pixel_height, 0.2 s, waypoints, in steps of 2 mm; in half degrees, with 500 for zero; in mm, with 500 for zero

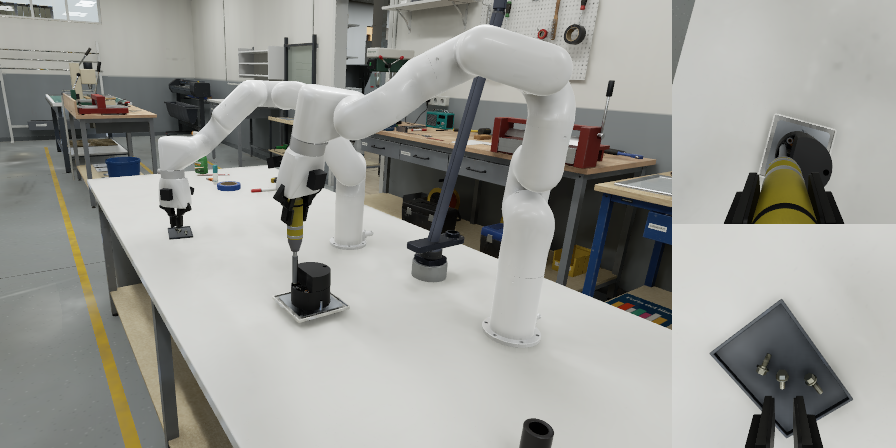R -532 490 1528, 0 100 0, 97 0 -25, 14. L -83 297 1013, -18 97 18, 68 -1 73, 36. Camera 1305, 1 30 95, 100 -3 0

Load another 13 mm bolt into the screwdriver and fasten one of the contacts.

R175219407 L295210504500500500464
